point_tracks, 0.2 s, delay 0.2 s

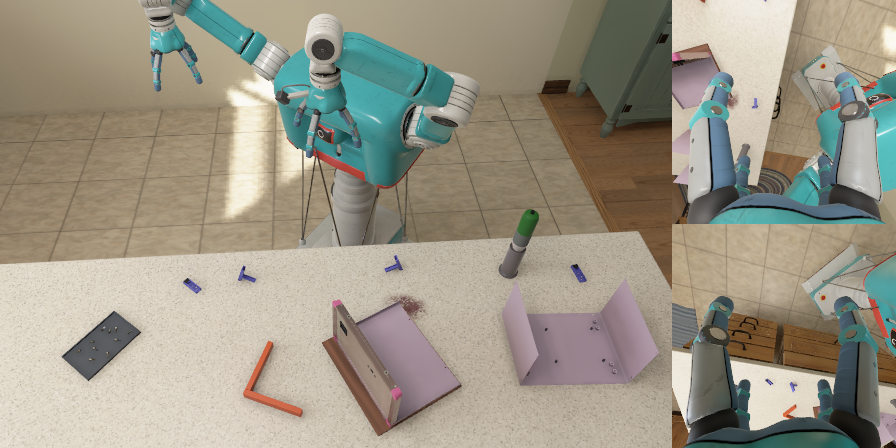R -412 -392 1342, 1 65 76, 88 35 -32, 126, tips 0 -73 123, 72 0 123, 0 72 123, -72 0 123. L -19 -194 1100, 1 65 76, -88 -35 31, 126, tips 0 73 123, 73 0 123, 0 -73 123, -73 0 123. Base. Camera 1088, -1 -65 -76
0: (163.1, 27.7, 1.250)
1: (153.8, 63.9, 1.365)
2: (198.0, 78.7, 1.318)
3: (0.000, -0.073, 0.123)
4: (0.072, 0.000, 0.123)
5: (0.000, 0.072, 0.123)
6: (-0.072, 0.000, 0.123)
10: (324.6, 82.7, 1.009)
11: (296.4, 121.1, 1.123)
12: (356.7, 141.7, 1.077)
13: (0.000, 0.073, 0.123)
14: (0.073, 0.000, 0.123)
15: (0.000, -0.073, 0.123)
16: (-0.073, 0.000, 0.123)
base: (0.000, 0.000, 0.000)

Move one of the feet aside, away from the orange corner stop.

0: (166.9, 33.8, 1.232)
1: (155.9, 70.8, 1.344)
2: (202.9, 84.3, 1.302)
10: (340.9, 84.7, 1.004)
11: (309.9, 124.1, 1.116)
12: (373.0, 142.6, 1.075)
base: (0.054, -0.004, 0.220)
